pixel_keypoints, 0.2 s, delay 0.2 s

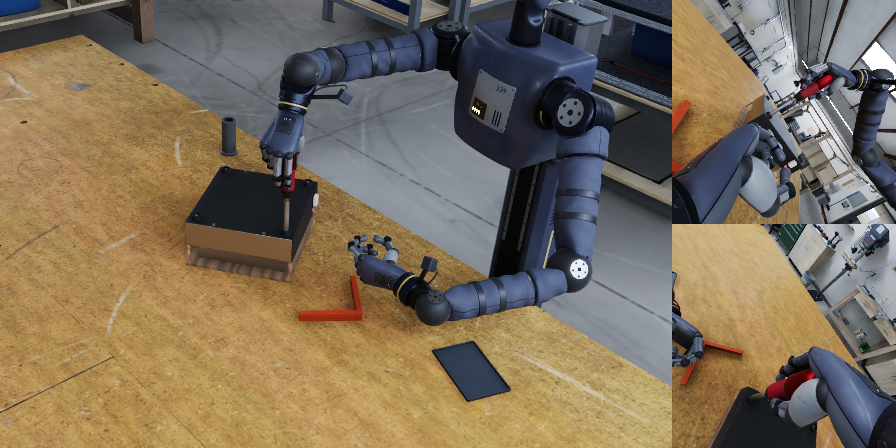R -100 -95 1767, -6 78 62, -30 58 -76, 22, tips 16 29 124, 24 66 125, 7 66 125, -10 43 56, -22 42 51. L 73 26 1827, -11 -68 72, 99 -1 13, 3, tips 18 -34 106, 18 -60 108, 6 -43 74, -10 -40 66, -21 -39 60. Base. Camera 1152, 6 -83 -55

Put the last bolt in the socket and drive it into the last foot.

R453358501454426497449437504t503522492i498490497m499491497r500500500l501499501 L540577500i500500500m500500499r500500500l500500499 B500500500
